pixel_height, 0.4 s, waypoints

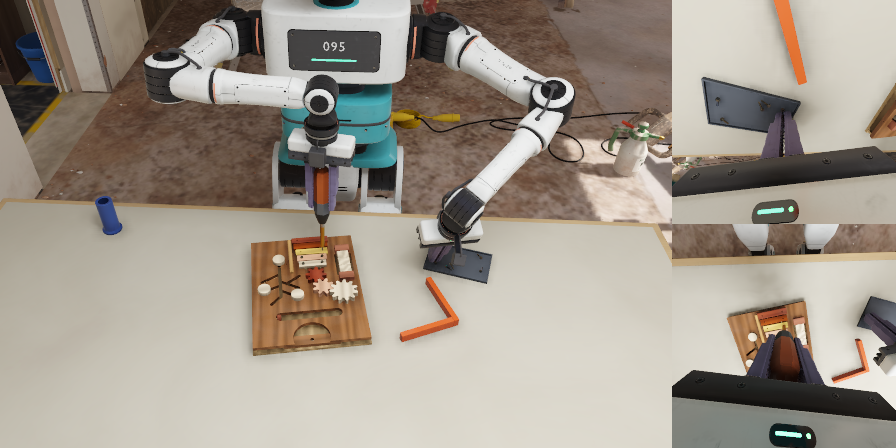R -29 797 985, -1 100 0, 97 1 -23, 33. L 234 956 982, -6 91 42, -99 0 -15, 4. Base. Camera 975, 0 66 75, 100 0 0

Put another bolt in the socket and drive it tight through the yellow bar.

R321203174500500500490 L434254019500500500497 B500500500
